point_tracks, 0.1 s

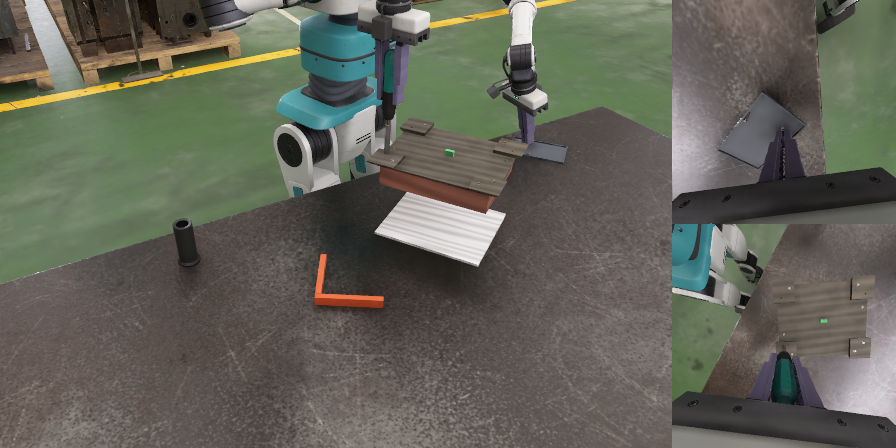R 106 -252 1151, 2 80 61, 77 38 -52, 27. L 534 -238 1644, 28 69 67, -41 -54 73, 3. Base. Camera 802, 0 -81 -59
0: (391.6, 33.0, 1.079)
1: (379.6, 90.8, 1.164)
2: (399.1, 97.1, 1.139)
10: (523.9, 101.9, 1.564)
11: (524.1, 135.7, 1.653)
12: (529.6, 139.3, 1.636)
base: (0.000, 0.000, 0.000)

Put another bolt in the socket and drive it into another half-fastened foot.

0: (391.7, 33.0, 1.079)
1: (385.2, 92.6, 1.157)
2: (393.5, 95.3, 1.146)
10: (524.5, 101.9, 1.564)
11: (523.8, 135.6, 1.654)
12: (530.0, 139.8, 1.634)
